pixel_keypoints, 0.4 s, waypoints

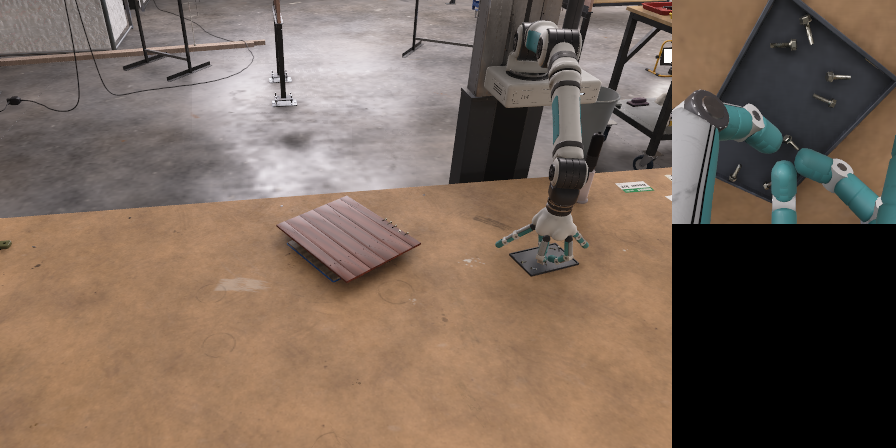R 544 87 1380, 1 81 58, -2 58 -81, 16, tips 0 -16 133, 112 -36 130, 9 13 132, -9 13 132, -113 -37 129. Base. Camera 864, 0 -83 -56

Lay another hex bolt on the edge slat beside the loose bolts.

R716500507703548509708563504t500500500i500500500m500500500r500500500l500500500
